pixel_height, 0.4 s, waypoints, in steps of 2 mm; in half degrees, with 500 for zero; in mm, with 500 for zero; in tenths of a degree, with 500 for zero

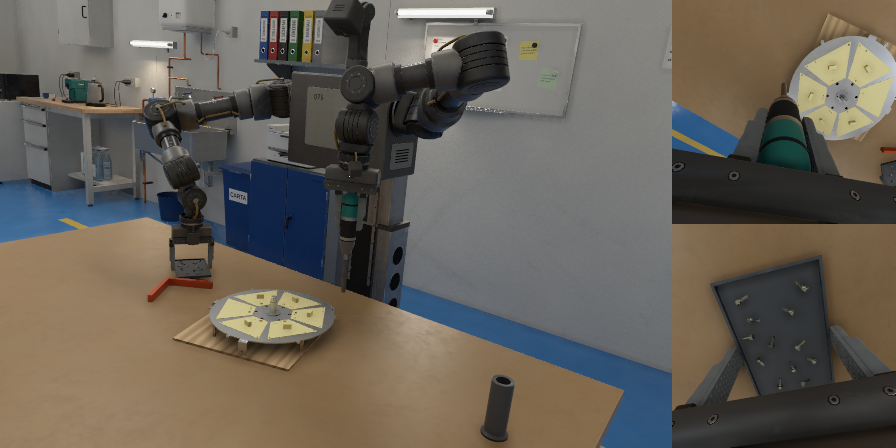R -388 575 1522, 0 100 1, 94 0 35, 96. L 51 305 1129, 0 100 0, -97 0 23, 36. Base. Camera 1353, 2 26 96, 100 -7 0

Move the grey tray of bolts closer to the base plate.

R191265387500500500496 L348222524500500500464 B500500500
